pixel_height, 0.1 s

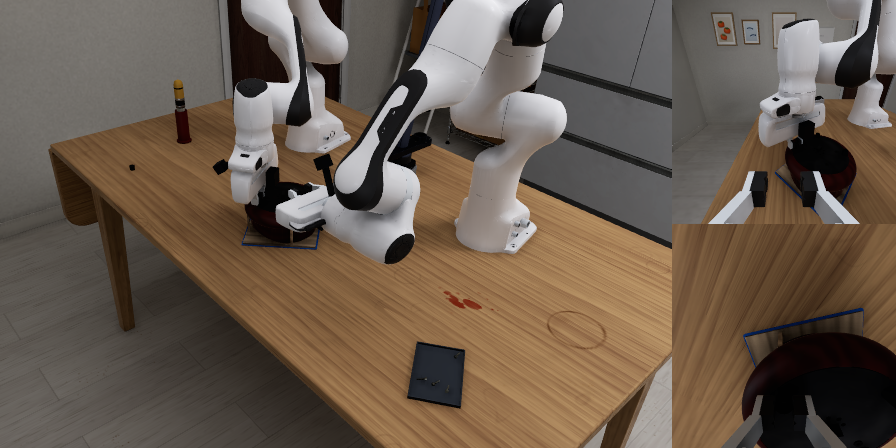R -171 751 1315, 0 100 2, 28 -2 96, 14. L -53 630 1131, -66 1 75, 75 0 66, 27. Camera 859, 1 53 85, 100 -3 0

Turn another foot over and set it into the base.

R257196108500500500514 L301190229500500500500
